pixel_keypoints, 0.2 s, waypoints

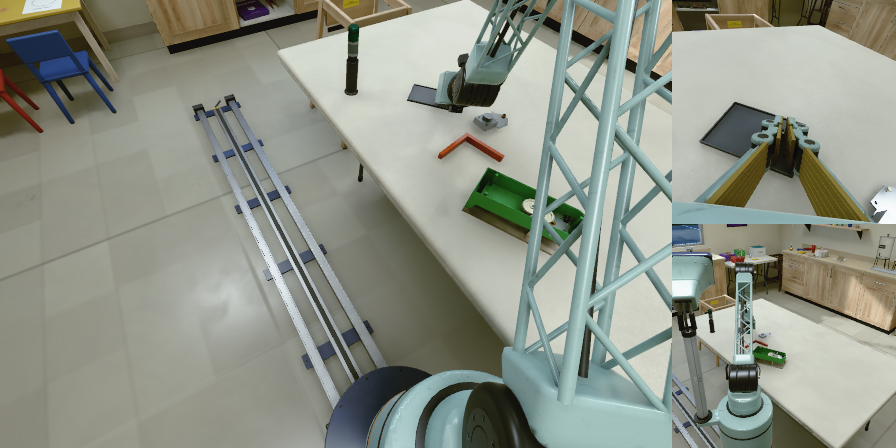R 368 -442 1050, 12 -36 93, 99 12 -8, 6. Base. Head 2 57. Camera 664, 0 -55 -84

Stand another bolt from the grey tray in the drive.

R616299498606301498611301499 B500500500
